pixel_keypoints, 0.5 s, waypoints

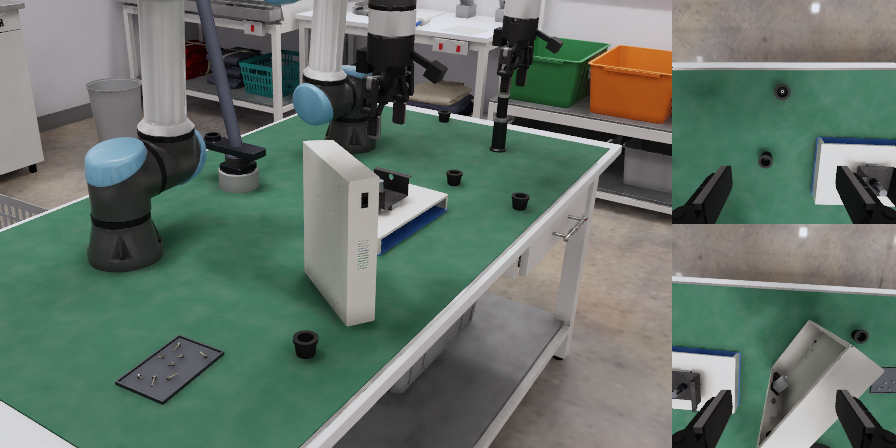R 85 -168 1223, -2 90 43, -52 36 -78, 85. L 395 -311 1635, -1 91 42, -56 34 -75, 85. Camera 704, 1 -90 -43

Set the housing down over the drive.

R540239508535335510540359498 L681210500
